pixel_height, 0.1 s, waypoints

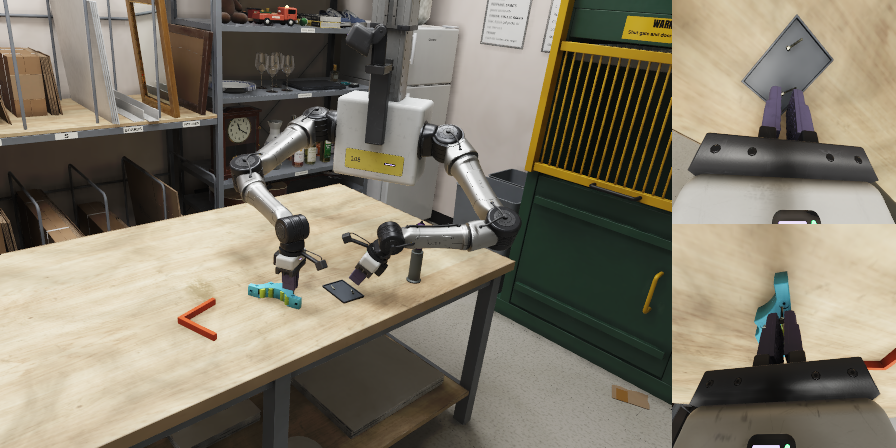R -78 763 1338, 0 100 1, -34 1 -94, 6. L 117 769 1412, -47 86 18, 35 -1 94, 11. Base. Camera 834, 3 39 92, 100 -7 0

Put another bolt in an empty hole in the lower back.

R289285067500500500494 L356276066 B500500500
